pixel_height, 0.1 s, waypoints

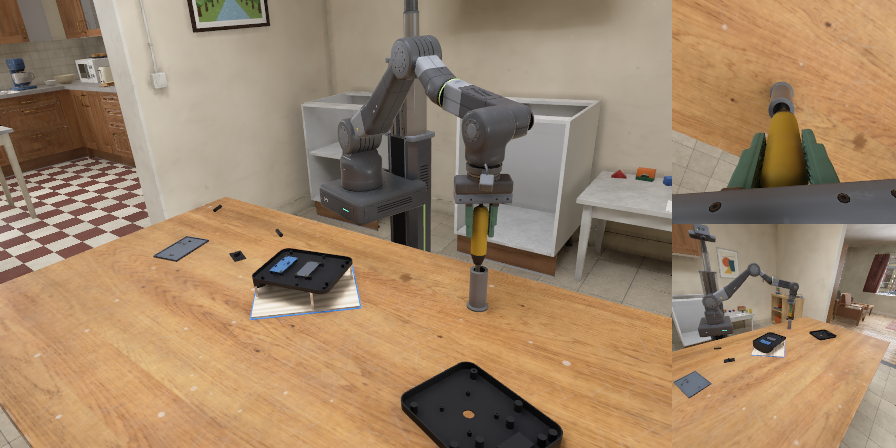R 275 438 914, 0 100 4, -99 0 14, 34. Base. Camera 630, -3 40 92, 100 8 0

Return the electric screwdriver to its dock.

R479230192500500500466 B500499500
